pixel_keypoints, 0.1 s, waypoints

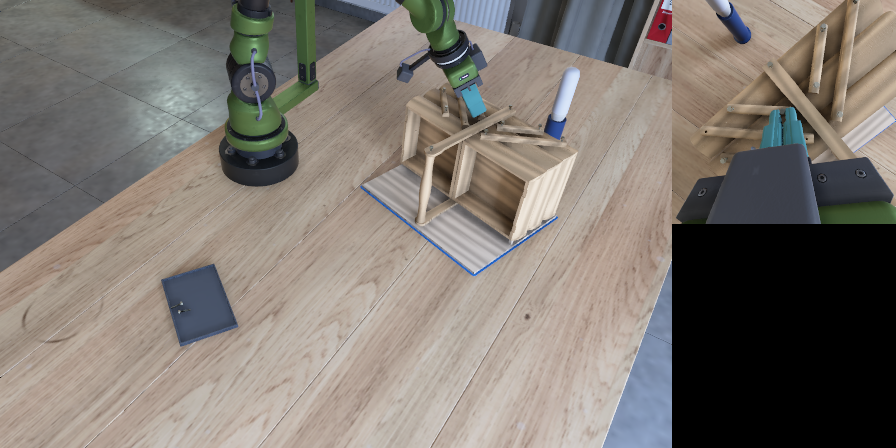R 261 -220 1067, 49 57 66, 15 70 -70, 6. Camera 1533, 1 -72 -69

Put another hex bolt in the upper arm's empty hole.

R619248499637319498641327502
